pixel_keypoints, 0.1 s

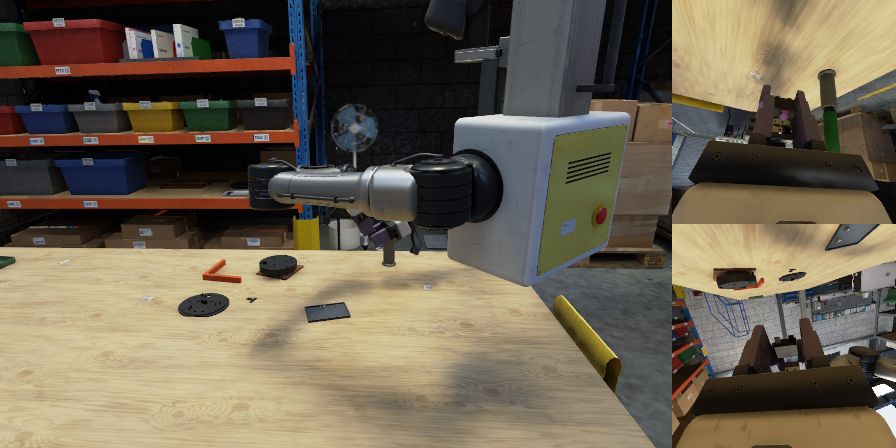R 114 40 1278, -88 48 -3, 19 30 -93, 38. L 91 13 1265, 44 82 36, -21 -30 93, 25. Base. Camera 583, -3 -95 -31

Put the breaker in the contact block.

R574488500 L512454500528504491530507509 B500500500
